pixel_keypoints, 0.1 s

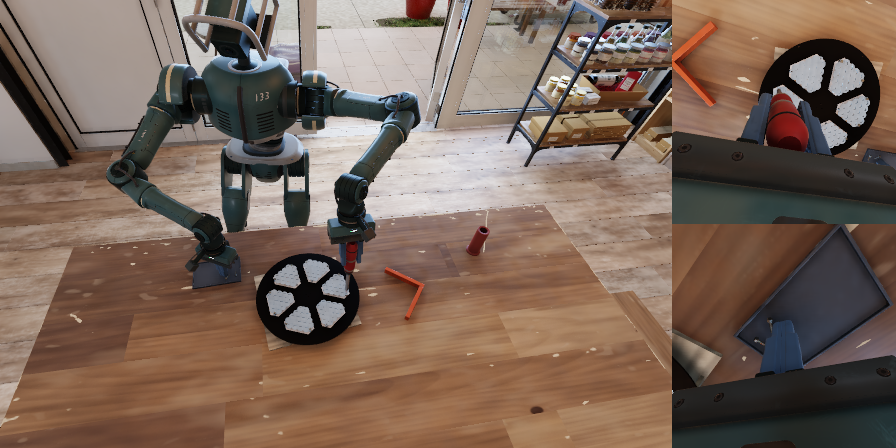R -354 150 1128, -3 65 76, -94 -28 20, 0. L 39 91 934, 2 82 57, -98 14 -17, 30. Base. Camera 983, 4 -66 -75

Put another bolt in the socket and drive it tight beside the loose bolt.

R380534498393572496384566500 L514494499510551502518549497 B500500500
